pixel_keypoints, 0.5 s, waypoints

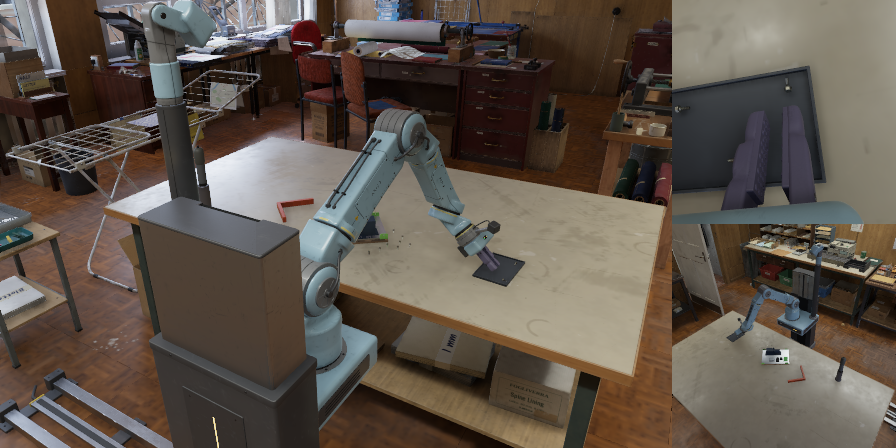R 420 111 1440, 63 78 -8, -57 38 -73, 11. Base. Camera 1543, -2 -90 -44

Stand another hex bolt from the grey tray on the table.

R626513495658560494654569493 B500500500
